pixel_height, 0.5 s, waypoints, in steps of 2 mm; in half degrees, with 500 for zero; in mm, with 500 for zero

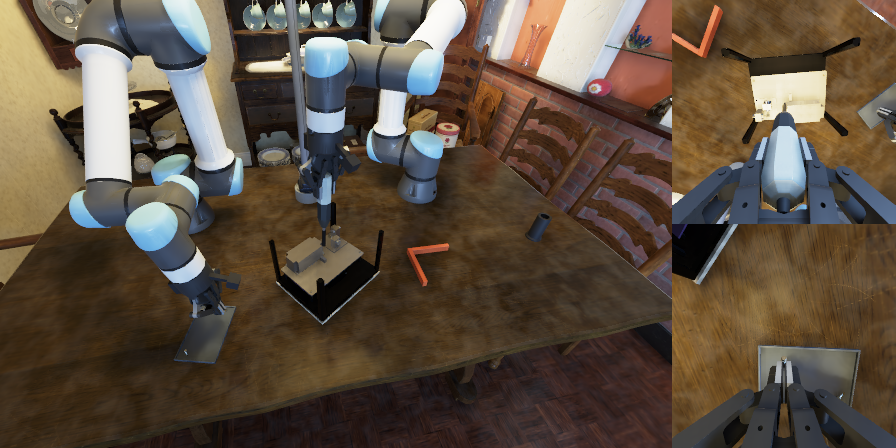R -283 616 413, 13 99 6, -5 7 -100, 2. L -27 397 590, -3 100 1, -74 -2 -67, 32. Camera 1446, 0 66 76, 100 0 0

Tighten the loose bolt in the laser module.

R222287425512483463498 L323192516500500500490
